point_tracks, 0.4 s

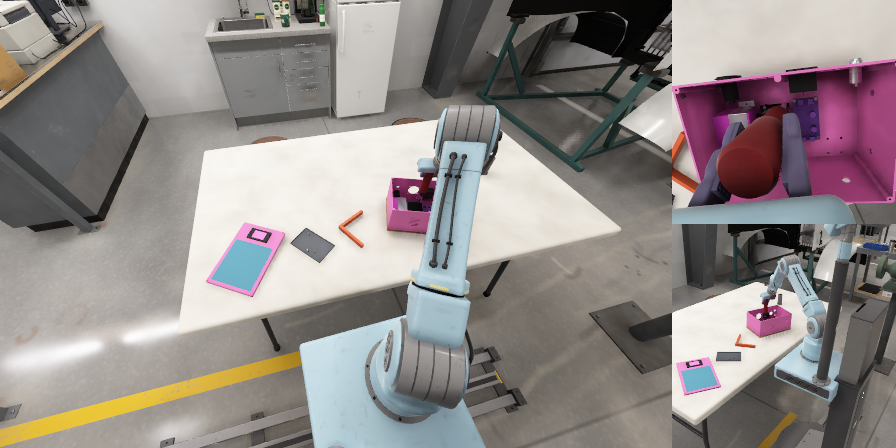R 368 -188 944, 1 25 97, 100 2 -1, 34. Base. Camera 1568, 0 -63 -78
0: (445.2, 157.4, 0.827)
1: (424.8, 173.3, 0.944)
2: (439.1, 173.6, 0.943)
base: (0.000, 0.000, 0.000)

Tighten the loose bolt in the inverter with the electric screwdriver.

0: (444.6, 157.8, 0.829)
1: (428.9, 173.8, 0.945)
2: (434.2, 173.9, 0.945)
